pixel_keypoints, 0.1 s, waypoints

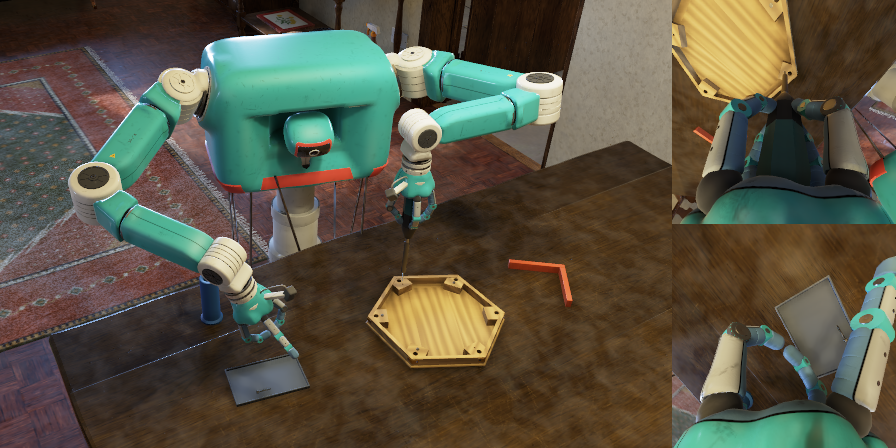R -126 216 1446, 36 69 62, -75 61 -24, 5, tips 0 -9 111, 96 0 108, 0 9 111, -95 0 110. L 159 -11 1563, -3 81 58, -99 5 -12, 26, tips 0 20 121, 20 0 122, 0 -20 122, -20 0 122. Base. Camera 1104, 4 -81 -58

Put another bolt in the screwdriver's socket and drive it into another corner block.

R413615489440675486425680492t500500500i500500500m500500501r498500499 L578423501565494502580493501t500471481i460496466m501542464r541496465 B500500500
